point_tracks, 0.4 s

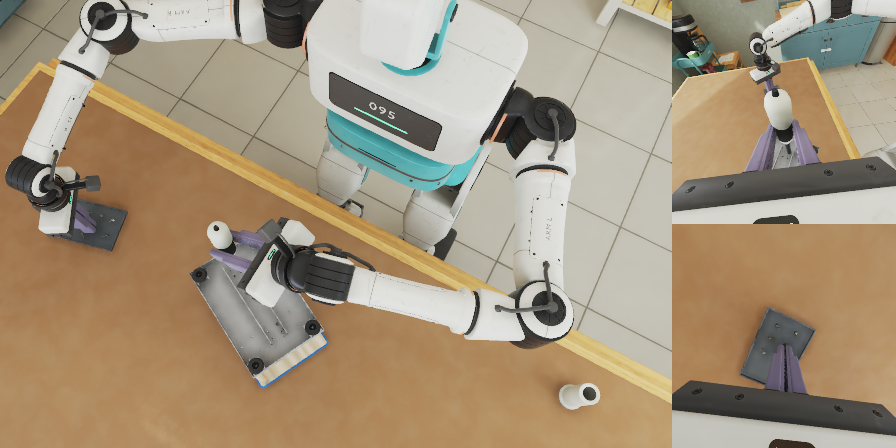R -534 4 1268, -1 34 94, 4 94 -34, 2. L -187 36 994, -69 -15 71, 49 -82 30, 29. Base. Camera 1220, 0 -34 -94
0: (63.6, 204.6, 1.155)
1: (88.0, 220.3, 1.271)
2: (87.0, 229.7, 1.264)
10: (267.6, 258.0, 0.909)
11: (232.3, 232.5, 1.001)
12: (216.5, 256.5, 0.987)
base: (0.000, 0.000, 0.000)

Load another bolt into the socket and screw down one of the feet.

0: (59.5, 188.5, 1.098)
1: (92.8, 208.1, 1.213)
2: (90.0, 217.1, 1.206)
10: (268.0, 259.0, 0.914)
11: (228.7, 240.7, 1.003)
12: (222.3, 250.5, 0.997)
